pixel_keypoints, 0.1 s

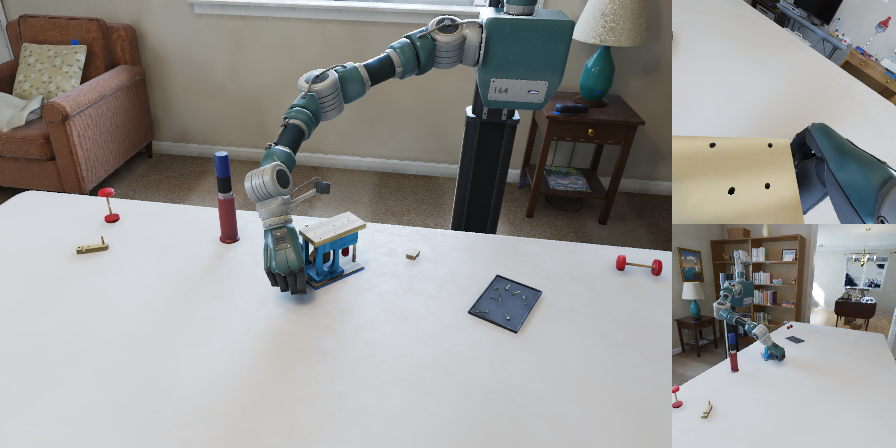R -67 131 1065, 19 80 57, 13 55 -82, 0, tips 17 39 106, 19 52 108, 6 44 70, -10 41 62, -21 39 56. Base. Camera 662, 1 -86 -51

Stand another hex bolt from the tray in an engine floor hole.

R452526500465590502466603497t500501499i500499500m500500501r500500501l500500501 B500500500
